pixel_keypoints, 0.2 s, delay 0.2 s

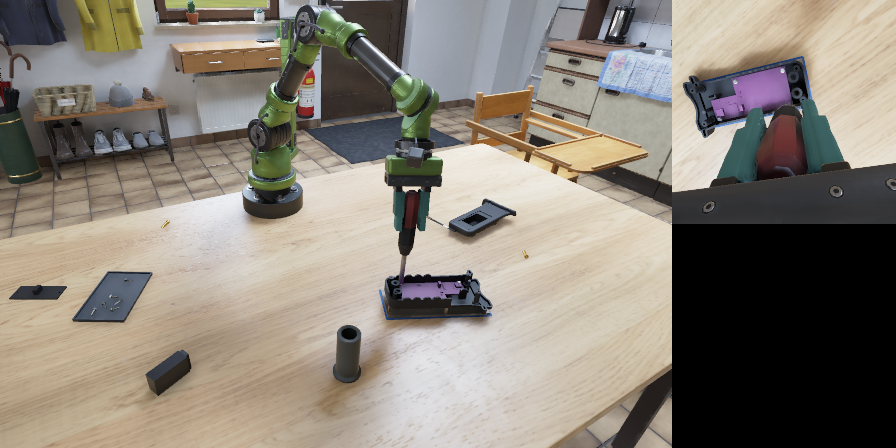R 137 -1 785, -1 96 27, -100 -1 -3, 32. Camera 584, 3 -86 -52

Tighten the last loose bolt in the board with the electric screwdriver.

R576403503577499502566499504
